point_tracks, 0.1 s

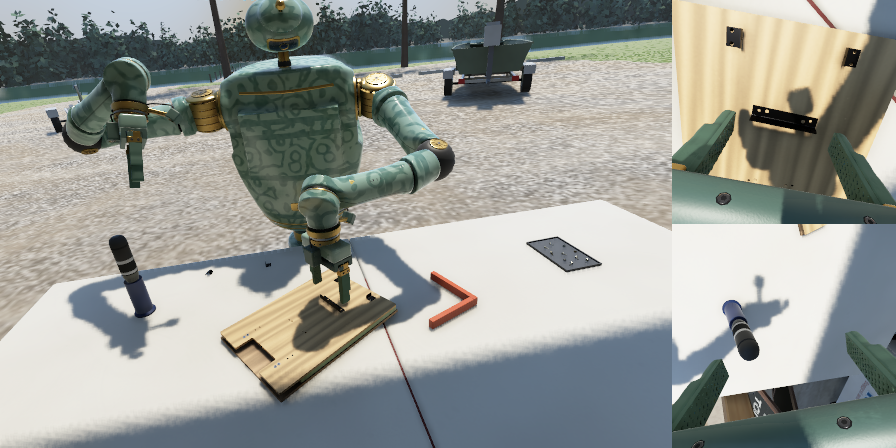R -417 -94 759, 7 100 2, 52 -2 -85, 110. L -12 137 792, 9 89 44, 62 29 -72, 87. Base. Camera 534, -9 -90 -44
0: (130.5, 120.4, 0.757)
1: (133.7, 181.9, 0.815)
2: (136.8, 173.8, 0.704)
10: (323.8, 237.7, 0.740)
11: (345.3, 297.0, 0.753)
12: (315.0, 276.2, 0.831)
base: (0.000, 0.000, 0.000)

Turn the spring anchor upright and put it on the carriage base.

10: (324.0, 239.3, 0.741)
11: (345.4, 298.5, 0.754)
12: (315.1, 277.6, 0.832)
